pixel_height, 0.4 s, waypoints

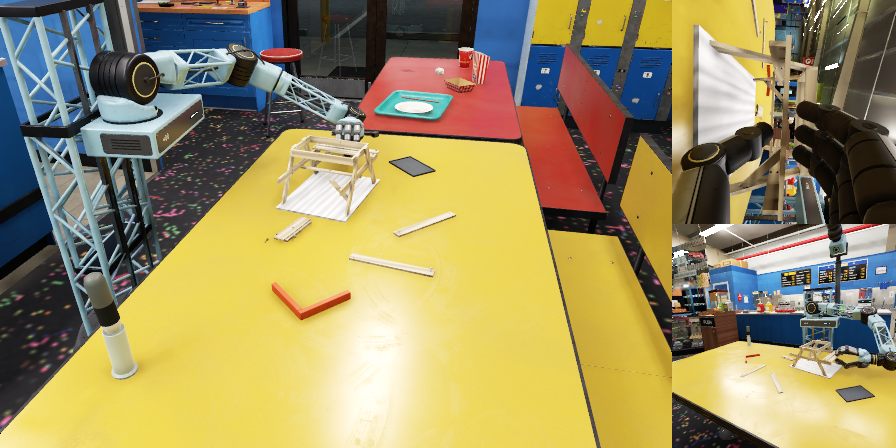R 32 625 1628, -9 0 -100, 0 -100 0, 25, tips 0 -25 176, 30 23 178, 0 23 178, -30 22 178. Base. Camera 729, 0 49 87, 100 1 0

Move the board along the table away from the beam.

R347138117500500500501t500500500i500500500m500500500r500500500 B500500500
